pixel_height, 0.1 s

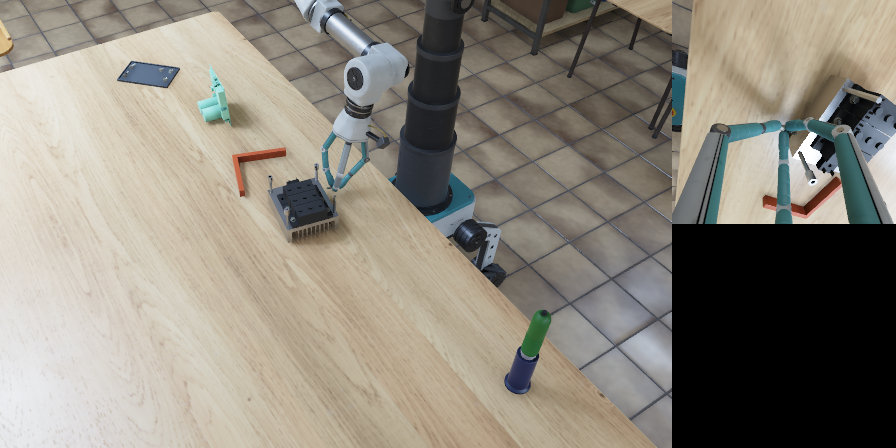R 14 1107 1195, -21 97 -8, -90 -22 -36, 6, tips 0 -11 199, 8 4 198, -8 4 198. Base. Camera 1141, 1 72 69, 100 -1 0

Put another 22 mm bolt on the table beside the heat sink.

R333190016500500500494t500503499i497497499m502499499
